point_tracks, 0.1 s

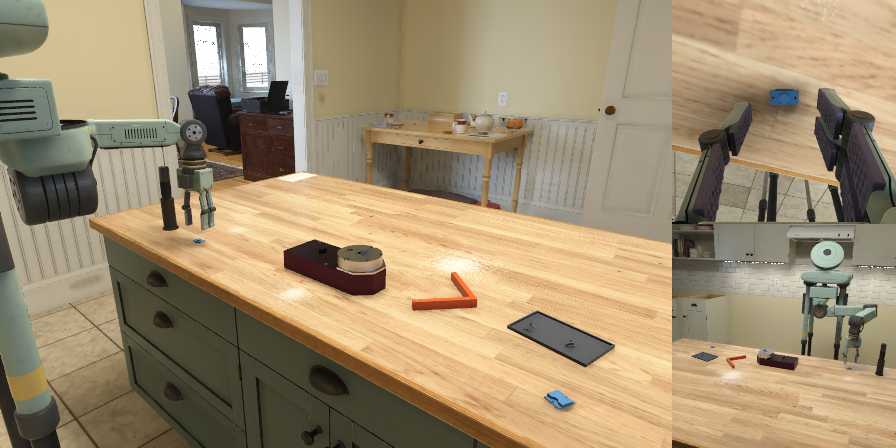R -387 -9 1288, -2 96 28, 90 13 -41, 56. Base. Camera 1222, -1 -95 -32
0: (194.0, 177.3, 1.255)
1: (186.6, 217.9, 1.304)
2: (207.6, 221.4, 1.272)
base: (0.000, 0.000, 0.000)

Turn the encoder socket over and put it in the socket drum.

0: (194.2, 180.6, 1.257)
1: (186.9, 221.0, 1.306)
2: (207.9, 224.6, 1.274)
